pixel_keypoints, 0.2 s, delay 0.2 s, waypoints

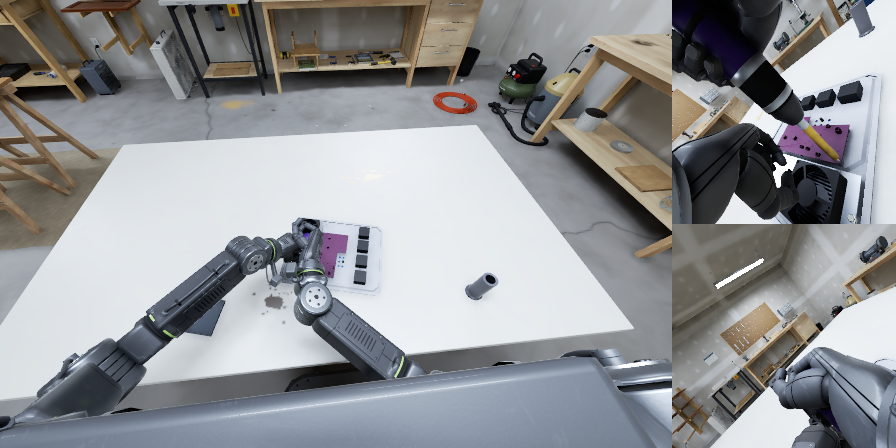R -105 3 591, -71 -51 49, 70 -61 38, 0, tips 30 55 85, 17 32 57, 5 30 59, -7 24 57, -17 23 57. L -105 95 710, 12 48 87, -69 67 -27, 3, tips 15 -29 90, 15 -51 92, 6 -36 62, -8 -34 55, -18 -33 50. Base. Head -6 54. Camera 1453, 0 -59 -81

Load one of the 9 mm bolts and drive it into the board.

R490542498453503496460496496t499502499i499506489m500508484r498511487l498511481 L452521500462548502466544498t500499500i500500500m500500500r500500500l499500499 B500500500 E499504
